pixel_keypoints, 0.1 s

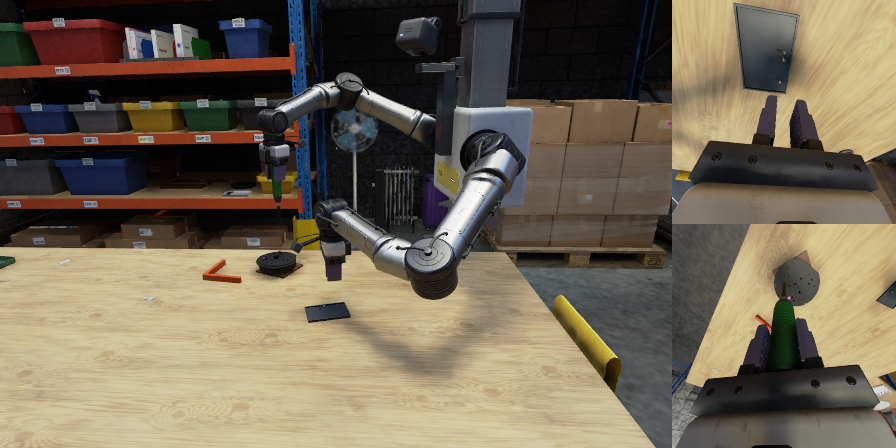R -194 -155 1371, 1 93 37, 69 26 -67, 30. L -7 137 1157, 3 95 31, -16 -30 94, 20. Base. Camera 583, -3 -95 -31

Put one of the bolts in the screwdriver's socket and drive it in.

R440369511441423500444425514 L495511500 B500500500
